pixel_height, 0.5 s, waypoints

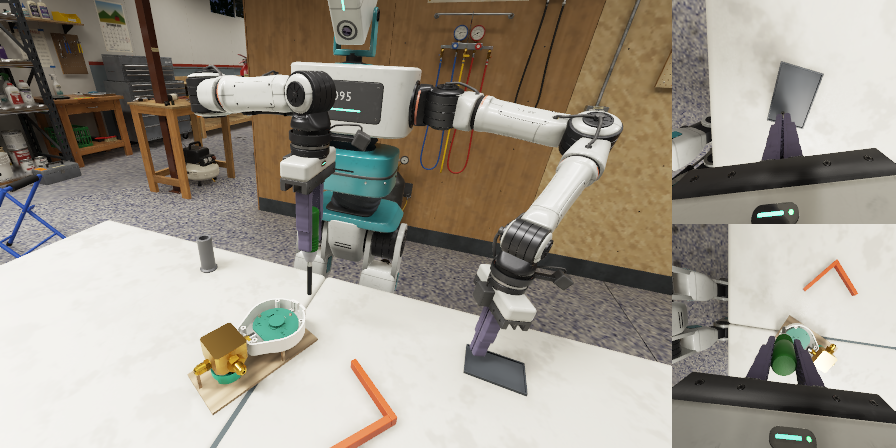R -36 298 517, 0 100 1, -34 1 -94, 33. L 317 505 456, -5 100 2, -2 2 -100, 2. Base. Camera 540, 2 45 89, 100 -4 0

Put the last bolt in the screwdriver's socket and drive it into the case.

R325238242499500499467 L448339045496582535498 B500500500
